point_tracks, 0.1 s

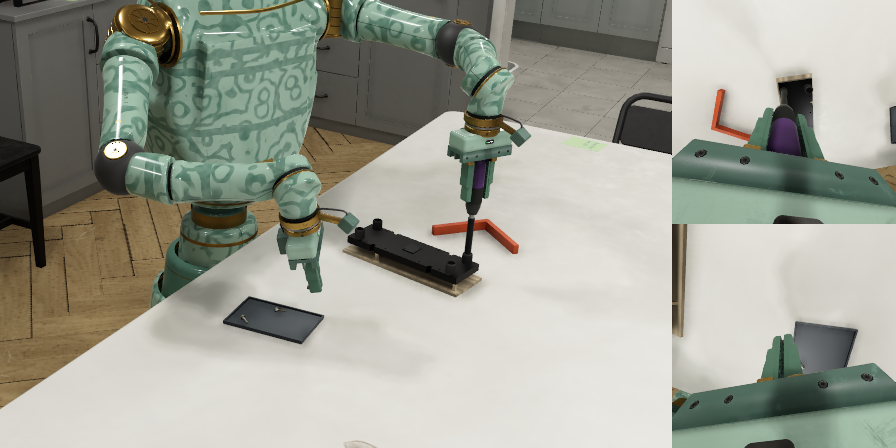R -36 103 1649, 16 82 55, -8 57 -82, 3. L 255 -57 1745, -4 91 42, -87 17 -47, 31. Base. Camera 851, 5 -91 -42
0: (301.7, 225.9, 1.582)
1: (315.0, 278.3, 1.658)
2: (313.7, 286.5, 1.639)
10: (481.0, 129.5, 1.695)
11: (462.9, 193.9, 1.733)
12: (485.0, 189.5, 1.757)
base: (0.000, 0.000, 0.000)

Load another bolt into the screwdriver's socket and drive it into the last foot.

0: (310.8, 217.7, 1.587)
1: (332.1, 264.6, 1.668)
2: (328.0, 272.7, 1.655)
10: (481.1, 133.2, 1.697)
11: (469.5, 195.9, 1.743)
12: (478.3, 194.2, 1.752)
